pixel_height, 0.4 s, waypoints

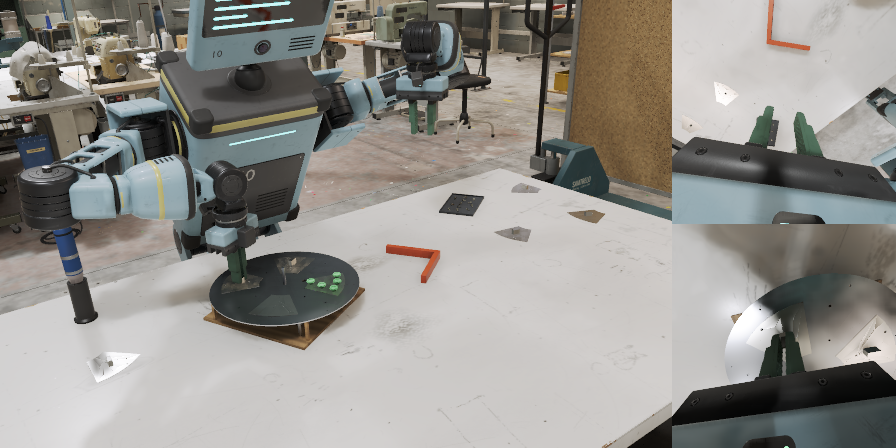R -235 575 1104, 1 100 1, 50 -1 86, 7. L 184 359 1387, 1 100 0, -88 1 47, 30. Base. Camera 645, -2 39 92, 100 6 0

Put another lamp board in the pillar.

R240276067500500500494 L422128286500500500500
